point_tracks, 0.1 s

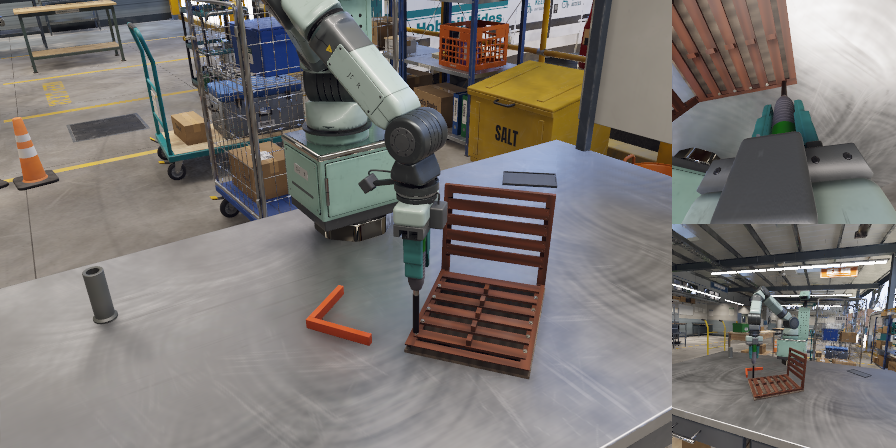R 135 68 955, 7 89 44, -40 43 -81, 29. Camera 656, -6 -89 -44
0: (415.7, 197.7, 0.902)
1: (420.4, 256.5, 0.975)
2: (412.0, 271.1, 0.935)

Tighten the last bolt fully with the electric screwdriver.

0: (415.8, 199.6, 0.905)
1: (418.2, 262.4, 0.966)
2: (414.8, 268.3, 0.950)
